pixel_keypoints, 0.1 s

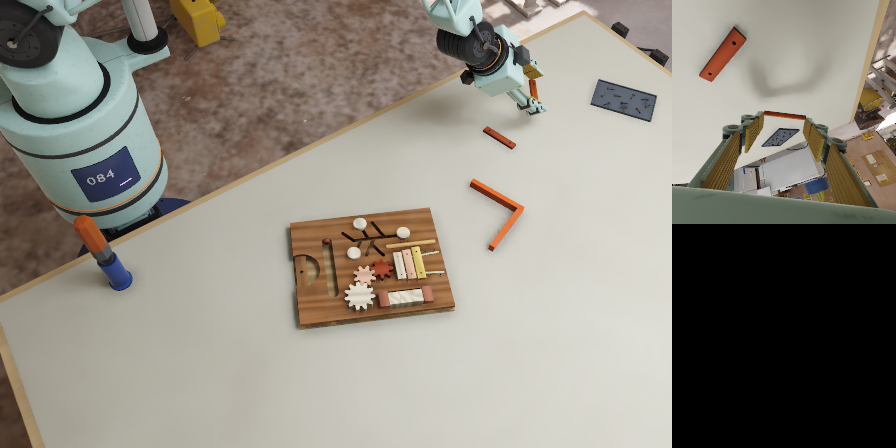R 478 -321 1428, 66 14 74, -5 -97 22, 78. Base. Camera 1103, -1 -55 -83

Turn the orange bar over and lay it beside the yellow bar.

R677266498696324499699273496 B500500500
